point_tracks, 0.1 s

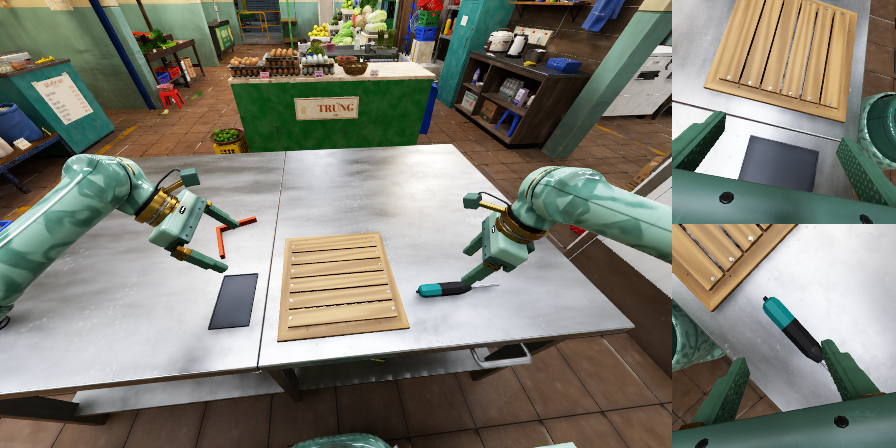R 291 88 488, -19 64 75, 41 -64 65, 72. L -233 42 477, 59 52 62, 13 70 -70, 110. Base. Head -6 45. Camera 561, 0 -71 -71
0: (511.4, 229.4, 0.398)
1: (468.0, 280.3, 0.458)
2: (469.0, 248.1, 0.517)
10: (166.3, 211.8, 0.403)
11: (218.3, 268.5, 0.431)
12: (231.7, 221.6, 0.523)
base: (0.000, 0.000, 0.000)
head: (-0.099, 0.786)

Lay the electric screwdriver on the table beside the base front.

done
